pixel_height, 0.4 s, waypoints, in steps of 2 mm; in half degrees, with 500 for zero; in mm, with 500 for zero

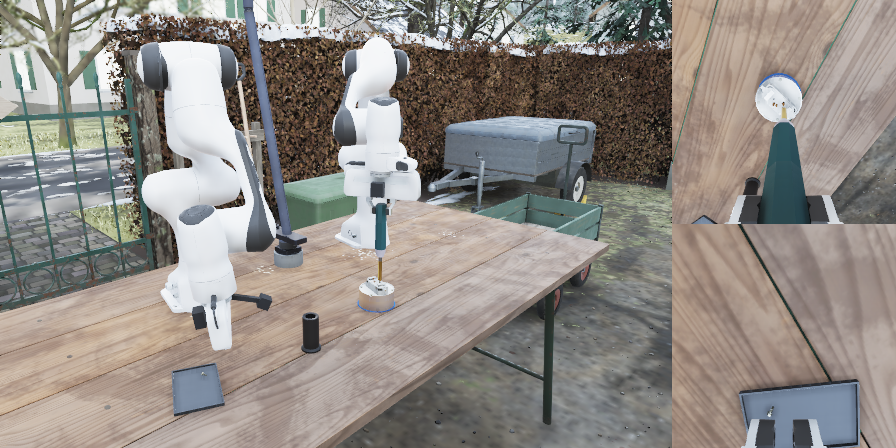R -233 531 890, 12 99 4, 22 1 -97, 11. L 118 345 1226, 0 100 -1, 94 0 -34, 28. Camera 1387, 0 30 95, 100 0 0

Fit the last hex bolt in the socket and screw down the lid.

R204359401498534513500 L380208521500500500472
